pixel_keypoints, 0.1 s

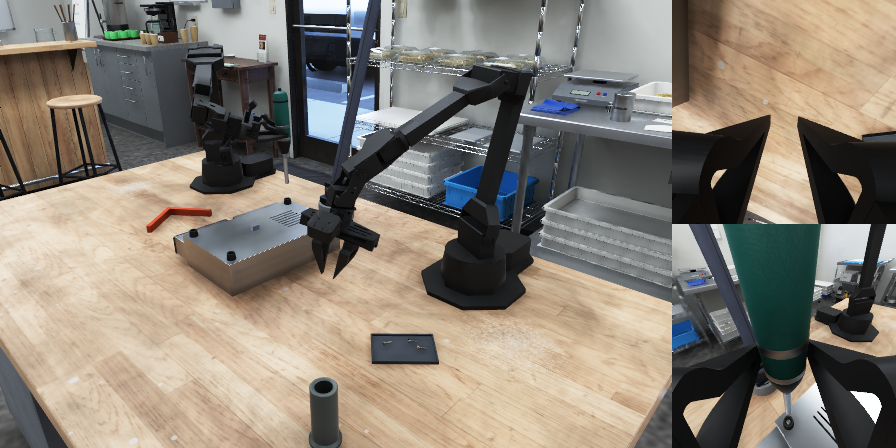R -130 -222 1278, 96 22 20, 9 41 -91, 37. L -14 90 1006, -23 90 36, 89 34 -30, 25. Camera 587, -2 -91 -41

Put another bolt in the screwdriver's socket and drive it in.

R399345500447361497447368504 L509491490507582494485572485
